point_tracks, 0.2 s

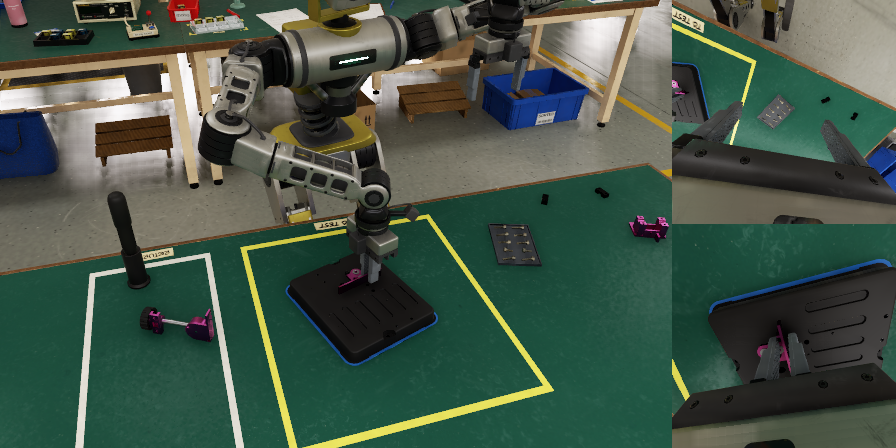R 70 102 1197, 0 80 59, 55 50 -67, 14. L 345 -294 1260, 0 80 60, 90 -26 35, 110. Base. Camera 841, 0 -80 -60
0: (371.1, 225.9, 1.126)
1: (364.0, 267.7, 1.208)
2: (373.6, 276.8, 1.186)
10: (502.7, 33.1, 1.189)
11: (516.6, 82.8, 1.283)
12: (468.9, 93.5, 1.237)
base: (0.000, 0.000, 0.000)

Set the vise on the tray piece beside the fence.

0: (371.0, 225.0, 1.124)
1: (364.0, 267.0, 1.207)
2: (373.7, 276.1, 1.184)
10: (502.6, 33.2, 1.189)
11: (516.5, 82.9, 1.283)
12: (468.8, 93.6, 1.237)
